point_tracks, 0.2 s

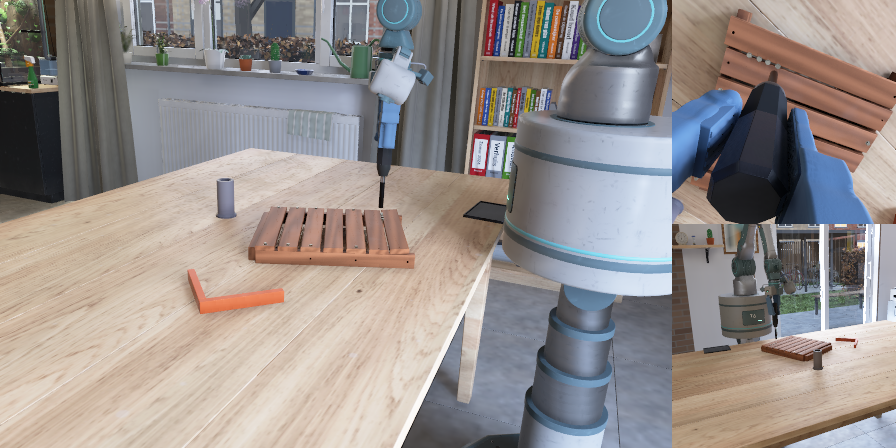R 101 -166 1135, -7 95 32, 7 32 -94, 29. Base. Camera 405, 3 -95 -32
0: (391.4, 79.7, 1.097)
1: (383.3, 138.5, 1.158)
2: (387.0, 143.0, 1.112)
base: (0.000, 0.000, 0.000)

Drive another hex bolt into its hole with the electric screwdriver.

0: (391.8, 79.9, 1.095)
1: (384.8, 140.1, 1.142)
2: (386.3, 141.9, 1.123)
